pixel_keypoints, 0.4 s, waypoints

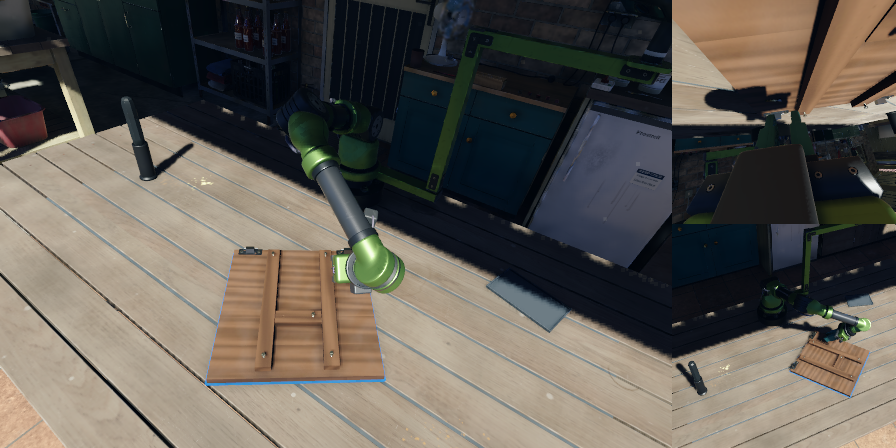R 24 86 757, -18 9 98, -98 5 -19, 20. Camera 593, 8 -78 -62

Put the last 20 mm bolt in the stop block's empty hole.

R503564494522564487500556506
